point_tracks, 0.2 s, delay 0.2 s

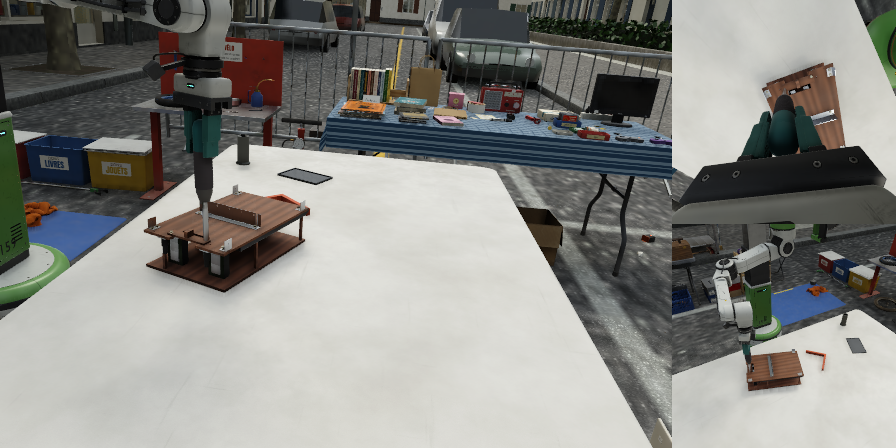R -235 -134 973, -8 94 33, -81 -26 53, 32. Base. Camera 1266, 7 -93 -36
0: (201.4, 76.7, 0.933)
1: (211.6, 149.7, 0.959)
2: (191.3, 144.1, 0.987)
base: (0.000, 0.000, 0.000)

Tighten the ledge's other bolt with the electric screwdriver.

0: (202.2, 75.7, 0.932)
1: (205.3, 147.0, 0.967)
2: (197.6, 144.8, 0.978)
